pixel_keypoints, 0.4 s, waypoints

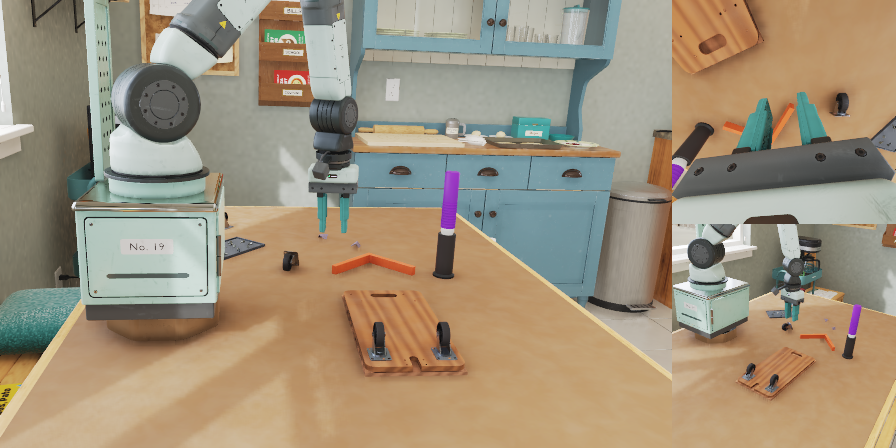R -5 3 1228, 0 95 30, -100 -3 8, 32. Camera 453, 4 -96 -26

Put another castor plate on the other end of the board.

R452437573464517572441514575
